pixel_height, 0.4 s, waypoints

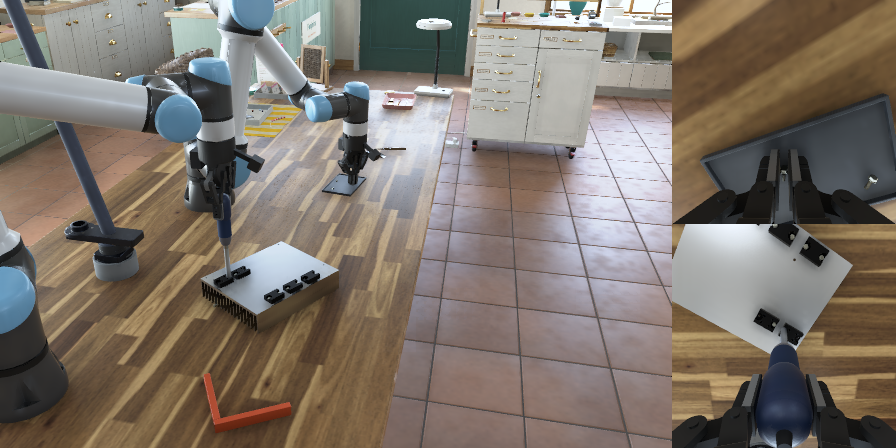R -239 548 1156, 0 100 -2, -22 -2 -98, 34. L 54 751 1793, -3 100 3, -68 0 -73, 6. Camera 781, 0 46 89, 100 0 0

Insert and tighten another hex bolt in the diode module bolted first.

R220197249500500500490 L351171050500503501501
